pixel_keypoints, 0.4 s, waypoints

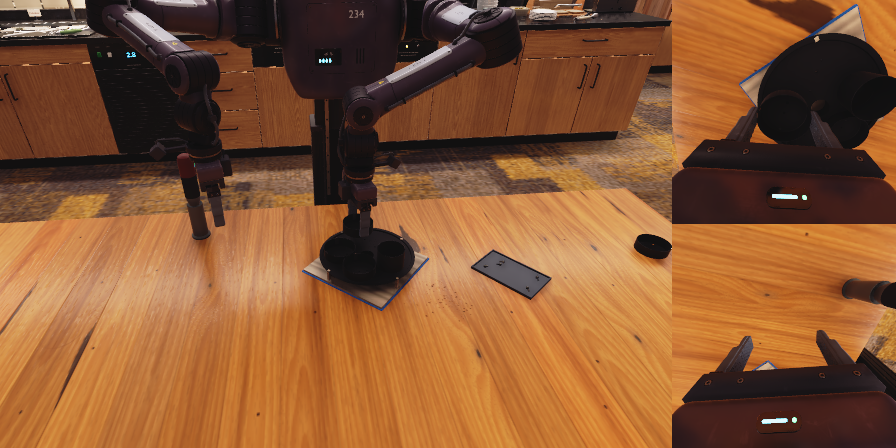R -257 -33 940, 1 83 55, -35 -51 78, 92. L 54 -4 1054, 1 83 55, 30 52 -80, 72. Base. Camera 1420, -1 -83 -55

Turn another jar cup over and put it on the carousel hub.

R370399500 L523435502528514507516487499 B500500500
